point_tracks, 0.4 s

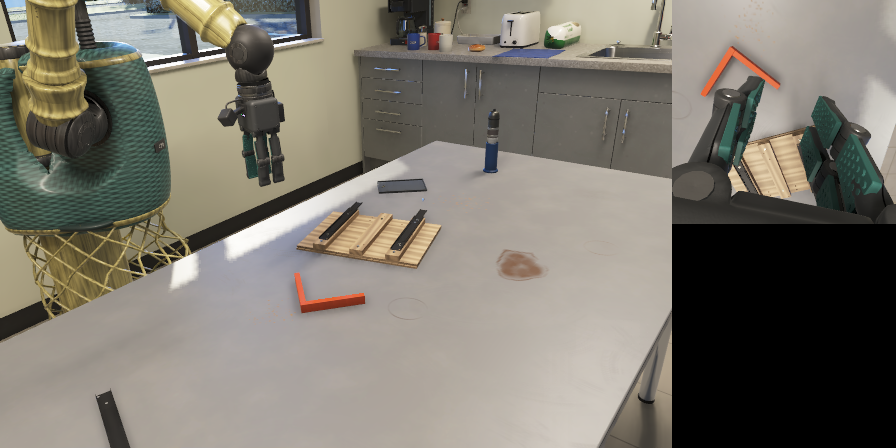R -141 -105 1059, 6 90 43, -53 -34 78, 45. Base. Camera 1374, -6 -91 -42
0: (256.2, 110.1, 1.007)
1: (270.9, 174.6, 1.033)
2: (256.7, 165.9, 1.084)
base: (0.000, 0.000, 0.000)

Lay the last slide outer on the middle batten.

0: (217.3, 132.9, 0.948)
1: (228.1, 201.7, 0.971)
2: (225.9, 189.5, 1.027)
